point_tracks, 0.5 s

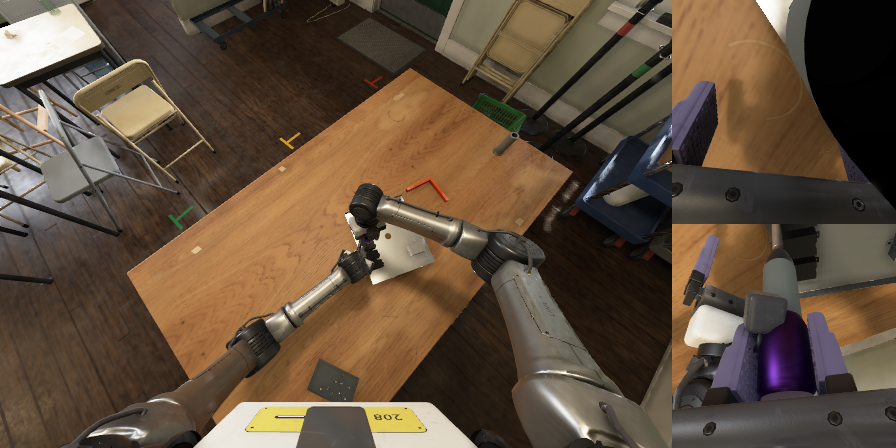R 101 40 712, 14 55 83, 93 -37 9, 36. L 78 135 826, 15 5 99, 90 40 -15, 94. Base. Head 0 69. Camera 883, 0 -36 -93
0: (365.9, 213.7, 0.613)
1: (358.8, 239.0, 0.709)
2: (374.8, 232.4, 0.714)
10: (354.1, 263.7, 0.708)
11: (370.4, 266.2, 0.818)
12: (342.1, 253.1, 0.835)
base: (0.000, 0.000, 0.000)
head: (0.002, 1.200)

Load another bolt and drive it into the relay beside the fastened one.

0: (367.2, 213.9, 0.615)
1: (364.4, 237.7, 0.712)
2: (370.5, 235.2, 0.715)
10: (354.3, 263.9, 0.708)
11: (370.7, 266.3, 0.817)
12: (342.3, 253.3, 0.835)
